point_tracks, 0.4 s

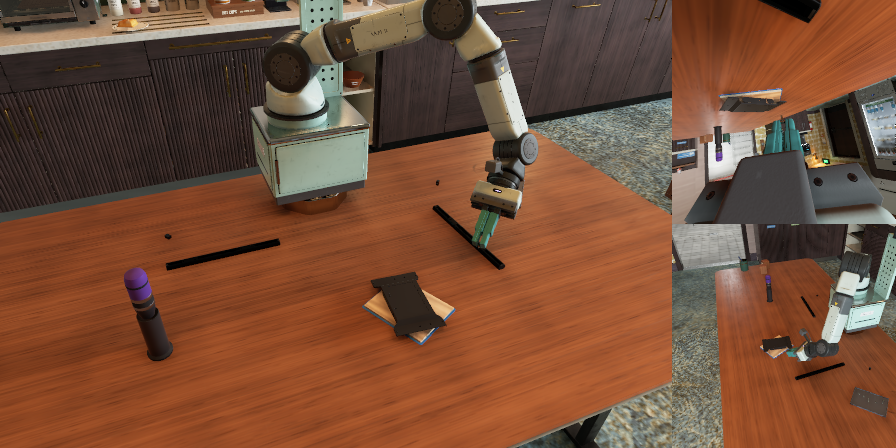R 305 34 1021, -41 89 -21, 86 30 -42, 6. Camera 1505, -1 -80 -59
0: (498.5, 189.6, 1.047)
1: (473.2, 237.2, 1.027)
2: (485.3, 241.0, 1.016)

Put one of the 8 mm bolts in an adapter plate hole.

0: (469.3, 220.4, 1.041)
1: (444.6, 263.9, 0.993)
2: (454.0, 267.1, 0.985)
